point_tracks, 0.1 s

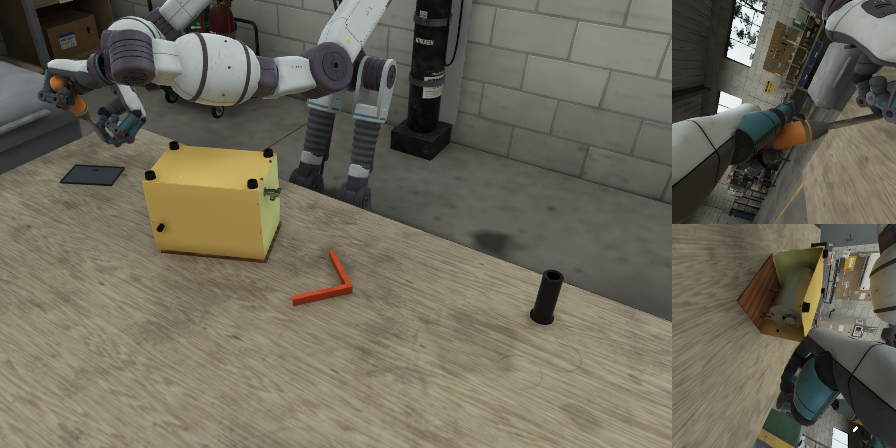R -548 -194 1377, -53 82 -19, 82 45 -35, 0, tips 24 50 133, 28 65 134, 9 55 86. L -601 -221 1209, -61 76 20, 72 64 -26, 0, tips 86 -117 98, 31 -39 87, 7 -41 72. Base. Camera 856, 0 -81 -58
0: (133.3, 100.8, 1.400)
1: (100.0, 139.0, 1.381)
2: (105.8, 142.4, 1.374)
3: (0.024, 0.050, 0.133)
4: (0.028, 0.065, 0.134)
5: (0.009, 0.055, 0.086)
10: (75.6, 68.9, 1.185)
11: (48.2, 119.1, 1.206)
12: (42.6, 113.4, 1.212)
13: (0.086, -0.117, 0.098)
14: (0.031, -0.039, 0.087)
15: (0.007, -0.041, 0.072)
base: (0.000, 0.000, 0.000)

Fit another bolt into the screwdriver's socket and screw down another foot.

0: (135.5, 101.6, 1.398)
1: (100.1, 138.2, 1.381)
2: (105.7, 142.0, 1.373)
3: (0.024, 0.052, 0.132)
4: (0.028, 0.063, 0.134)
5: (0.009, 0.055, 0.085)
10: (75.6, 68.4, 1.184)
11: (48.6, 118.8, 1.206)
12: (42.9, 113.1, 1.212)
13: (0.084, -0.118, 0.099)
14: (0.032, -0.040, 0.081)
15: (0.007, -0.046, 0.069)
